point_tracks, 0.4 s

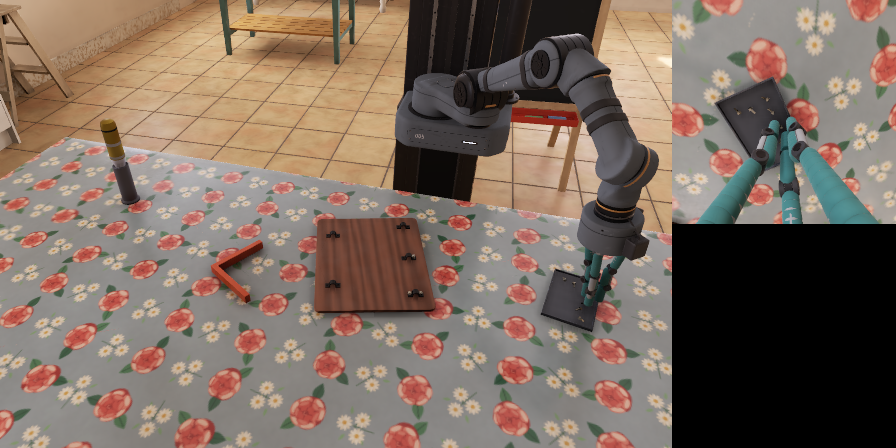R 510 143 1025, 9 82 57, 98 2 -19, 14. Base. Camera 766, -1 -80 -60
0: (603.2, 246.9, 0.957)
1: (581.4, 294.1, 1.028)
2: (600.0, 294.9, 1.022)
base: (0.000, 0.000, 0.000)

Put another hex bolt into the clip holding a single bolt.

0: (602.2, 250.8, 0.962)
1: (581.1, 297.5, 1.033)
2: (599.6, 298.4, 1.026)
